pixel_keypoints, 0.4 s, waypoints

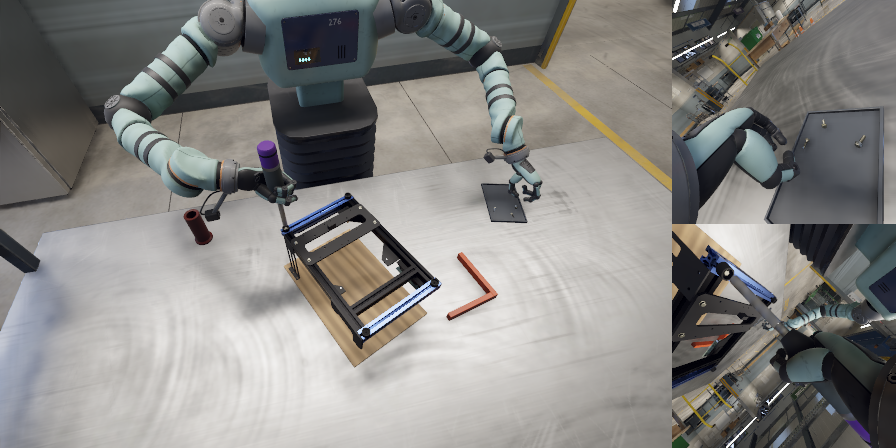R -75 -49 658, 83 50 -24, 52 -54 66, 0, tips 31 55 85, 16 29 61, 5 27 61. L 524 -70 975, 2 77 64, -72 -43 55, 5, tips 14 -27 90, 15 -52 92, 6 -37 63. Base. Camera 744, -4 -64 -77

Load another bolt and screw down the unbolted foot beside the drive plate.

R412416499457464500463457500t498503499i501509484m499512485 L696410501678463498683467502t500500500i500500500m500500500 B500500500
